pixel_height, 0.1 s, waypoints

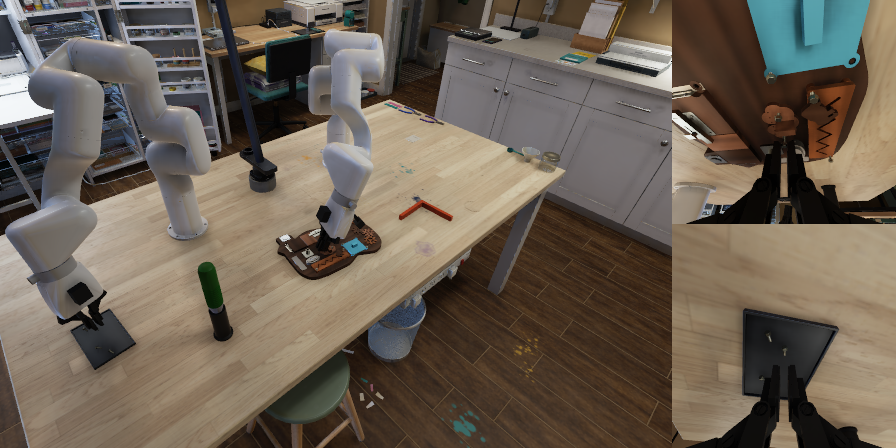R -566 773 572, 17 98 -11, 52 0 85, 8. L -18 770 855, -36 92 -17, 43 1 -90, 6. Camera 826, 2 63 78, 100 -2 0

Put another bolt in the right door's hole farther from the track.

R091318053500500500501 L323242055500500500494
